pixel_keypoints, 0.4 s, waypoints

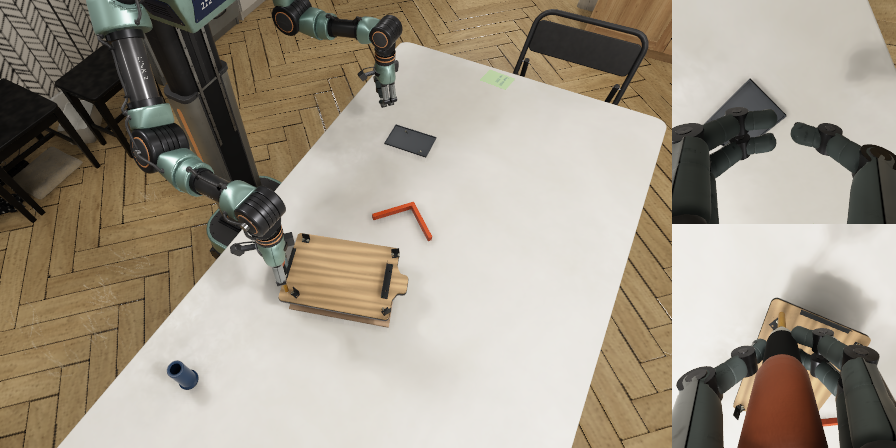R -126 102 1004, 5 54 84, -23 -82 53, 18, tips 0 -22 145, 12 14 146, -12 13 146. L 149 -391 1400, 5 55 83, -31 -79 54, 11, tips 0 14 130, 12 -14 131, -12 -14 131. Base. Camera 1088, -5 -56 -83

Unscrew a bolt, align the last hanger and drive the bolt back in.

R435524496444572501442558493t500531485i500475487m500473485 L547267500544311498547318502i500500500m500501500 B500500500
